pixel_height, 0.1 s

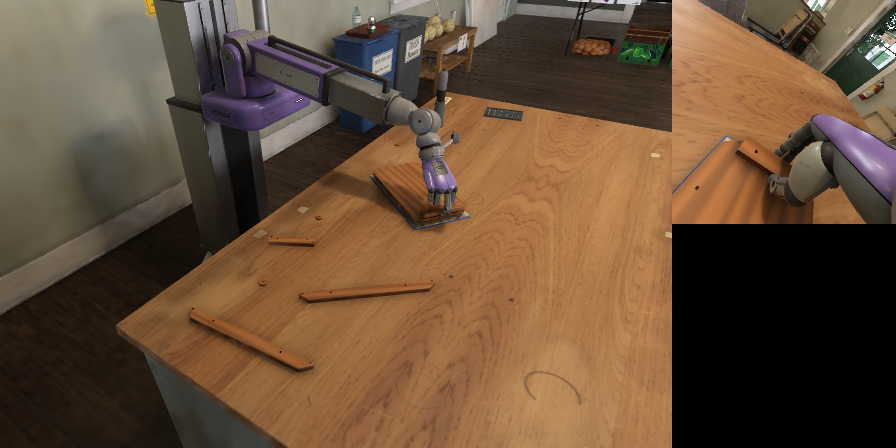R 271 653 992, 1 100 3, 29 2 -96, 21, tips 15 27 122, 24 63 123, 6 64 123, -8 29 65, -17 31 58. Base. Camera 698, -1 58 82, 100 2 0

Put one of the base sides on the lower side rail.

R441207044500500500485t500509497i499495499m499495498r500499499l501500501 B500500500
